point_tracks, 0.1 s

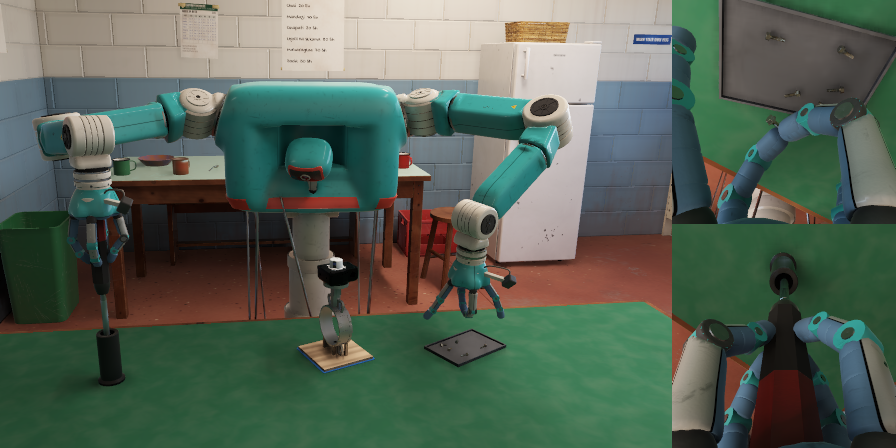R -419 58 1063, -2 97 25, -99 3 -16, 21, tips 0 -17 123, 18 0 123, 0 17 123, -16 0 123. L 271 191 1259, -1 94 35, 7 35 -93, 0, tips 0 5 111, 76 0 122, 0 -6 111, -81 0 120. Base. Camera 587, 1 -96 -27
0: (92.7, 189.2, 1.032)
1: (110.7, 255.3, 1.066)
2: (86.4, 256.1, 1.060)
3: (0.000, -0.017, 0.123)
4: (0.018, 0.000, 0.123)
5: (0.000, 0.017, 0.123)
6: (-0.016, 0.000, 0.123)
10: (469.3, 261.7, 1.218)
11: (465.5, 316.3, 1.250)
12: (462.9, 311.6, 1.269)
13: (0.000, 0.005, 0.111)
14: (0.076, 0.000, 0.122)
15: (0.000, -0.006, 0.111)
16: (-0.081, 0.000, 0.120)
base: (0.000, 0.000, 0.000)

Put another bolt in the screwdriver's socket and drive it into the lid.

0: (94.4, 161.2, 1.023)
1: (109.0, 229.0, 1.055)
2: (93.3, 229.7, 1.050)
3: (0.001, 0.005, 0.109)
4: (-0.012, -0.002, 0.102)
5: (0.003, -0.013, 0.104)
6: (0.013, -0.002, 0.104)
10: (468.3, 259.4, 1.206)
11: (463.5, 312.5, 1.248)
12: (459.7, 307.2, 1.266)
13: (0.000, -0.002, 0.105)
15: (0.000, 0.007, 0.100)
16: (-0.085, 0.000, 0.117)
